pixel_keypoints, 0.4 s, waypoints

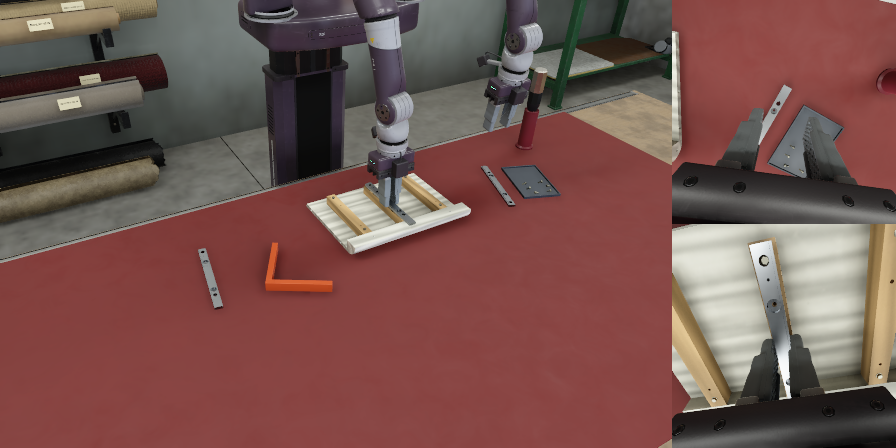R 123 -59 1359, 1 83 56, 88 -27 40, 16. L 403 -253 1467, -8 73 68, 88 -27 39, 44. Base. Camera 1543, 1 -81 -58

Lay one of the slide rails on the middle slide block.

R554382494548455496556452492 L672284500
